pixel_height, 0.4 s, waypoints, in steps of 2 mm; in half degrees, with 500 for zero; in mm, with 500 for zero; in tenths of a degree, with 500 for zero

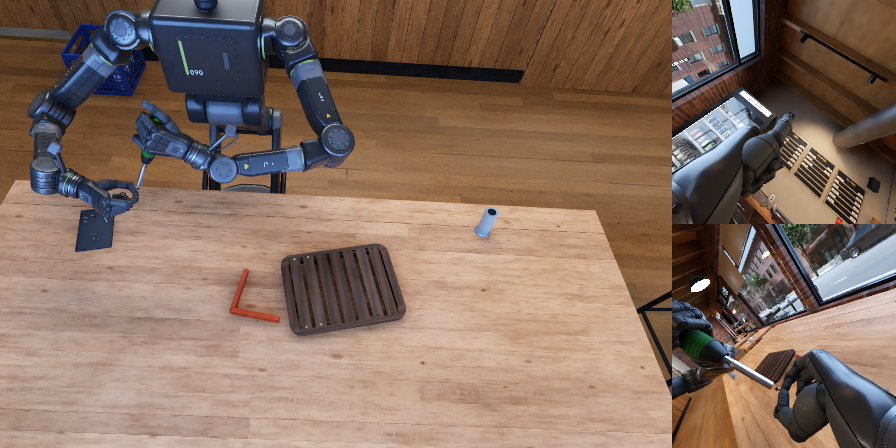R -445 907 771, 87 28 41, 44 -3 -90, 0, tips 19 41 105, 19 54 107, 6 45 63, -10 43 56, -22 41 51. L -407 706 851, -70 -30 65, 44 54 72, 0, tips 65 -95 79, 22 -37 72, 5 -34 69, -11 -28 63, -28 -40 73. Base. Camera 1881, 4 79 61, 100 -6 0

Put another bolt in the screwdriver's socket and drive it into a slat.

R139191488500500500500t500504497i501496498m500500501r500500500l500500500 L140108588499500500500t499499500i501498495m500496494r500497495l500500499 B500500500
